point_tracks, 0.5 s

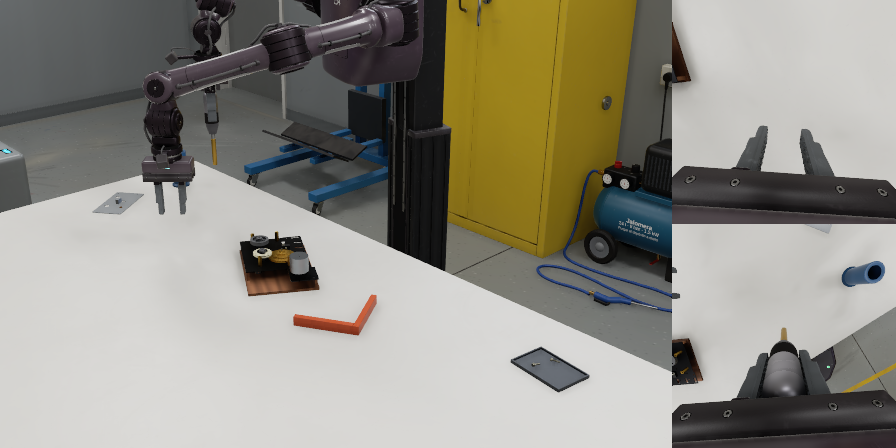R -308 -273 2119, 1 92 39, -18 -38 91, 35. L -377 -36 1964, 1 92 39, -100 0 2, 38. Base. Camera 842, -1 -92 -40
0: (207.4, 65.3, 2.072)
1: (211.4, 116.2, 2.094)
2: (210.4, 110.4, 2.143)
10: (166.7, 157.9, 1.917)
11: (158.8, 207.4, 1.965)
12: (183.8, 207.4, 1.963)
base: (0.000, 0.000, 0.000)

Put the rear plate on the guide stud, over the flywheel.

0: (210.2, 65.1, 2.061)
1: (213.5, 114.3, 2.100)
2: (213.1, 112.1, 2.118)
10: (169.2, 159.1, 1.909)
11: (160.9, 208.5, 1.957)
12: (186.1, 208.6, 1.957)
base: (0.012, -0.039, -0.046)
